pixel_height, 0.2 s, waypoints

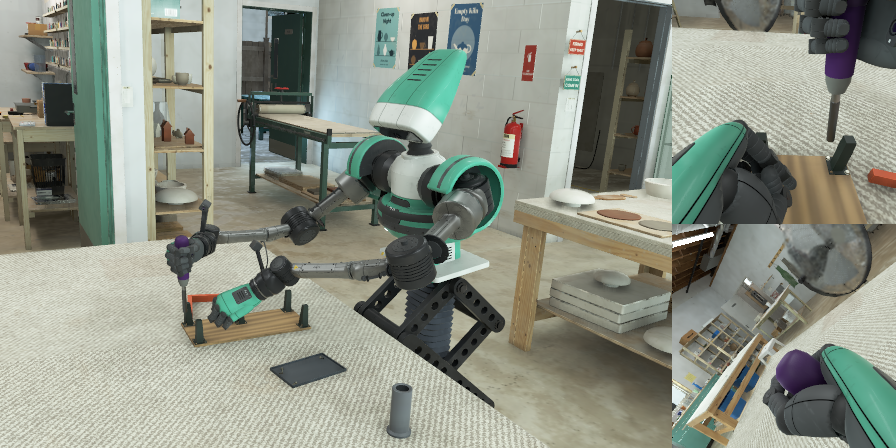R -321 470 1399, 47 3 -88, -88 -1 -47, 0, tips 35 63 103, 20 35 71, 6 36 68, -9 33 63, -22 32 60. L -267 634 1451, -44 77 46, 73 0 69, 0, tips 21 -44 81, 17 -48 125, 6 -43 74, -10 -40 66, -22 -39 60. Base. Camera 686, 1 25 97, 100 -5 0

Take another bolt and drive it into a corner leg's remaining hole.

R191245247487500499500t499502499i502510484m502509489r498512493l499510489 L216316051t500500500i499499500m500500500r500500500 B500500500
